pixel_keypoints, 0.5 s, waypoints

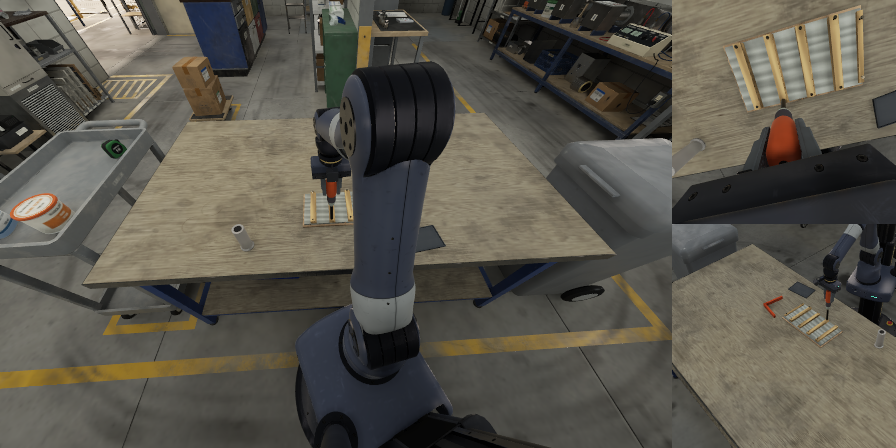R -15 -107 716, 0 59 81, 99 -9 7, 34. Base. Camera 688, 0 -61 -80

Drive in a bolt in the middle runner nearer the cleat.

R494404505488452503502450502 B500499500
